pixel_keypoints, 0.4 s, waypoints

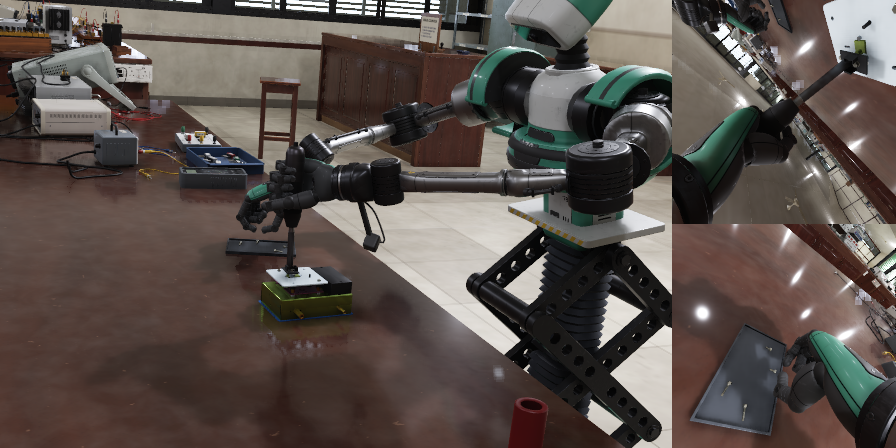R -170 22 1868, -12 97 21, -99 -13 4, 2, tips 18 35 107, 18 59 108, 6 44 74, -10 41 66, -21 39 60. L -131 -47 1429, -96 11 -26, 28 14 -95, 0, tips 35 -64 103, 20 -40 66, 5 -38 66, -10 -34 61, -22 -33 59. Base. Camera 540, 8 -96 -26

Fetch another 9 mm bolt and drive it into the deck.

R428434500428515500416512500t500500499i500500500m500500500r500500500l500500500 L491443500424453500421451500t500499499i501494493m500492494r500493493l499491490 B500500500
